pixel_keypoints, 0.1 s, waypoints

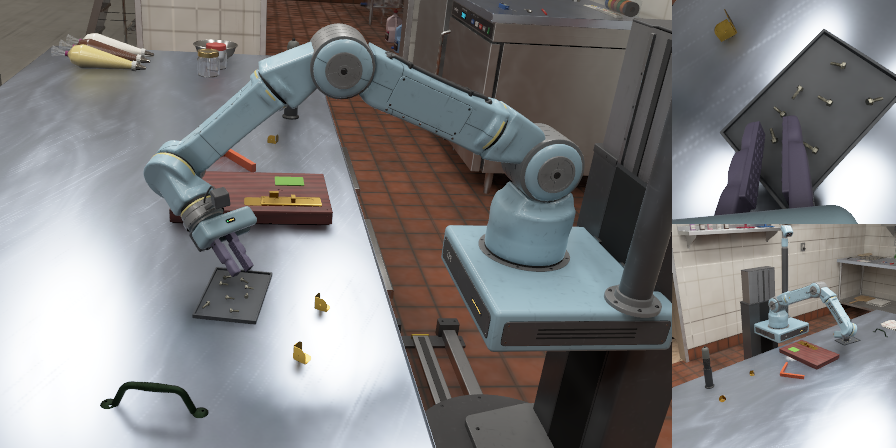R -161 69 1116, 55 81 -21, -67 28 -69, 16. Base. Camera 586, 7 -90 -43

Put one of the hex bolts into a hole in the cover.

R354481495406559504391572502 B500500500
